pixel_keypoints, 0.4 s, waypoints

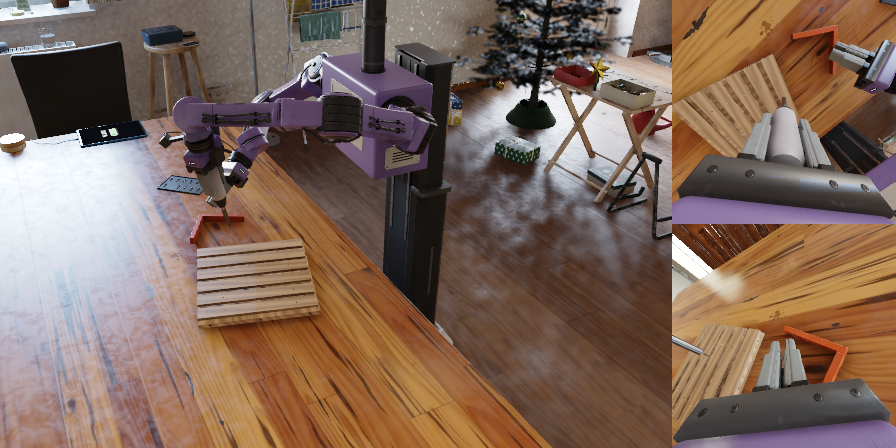R -344 -63 1833, -50 83 -26, -59 -10 80, 8. L -296 -95 1599, 13 71 70, 39 -68 62, 37. Base. Camera 987, 0 -86 -52

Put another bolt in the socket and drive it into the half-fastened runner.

R385398518366452526368454533 L400403467412456464405475464 B500500500
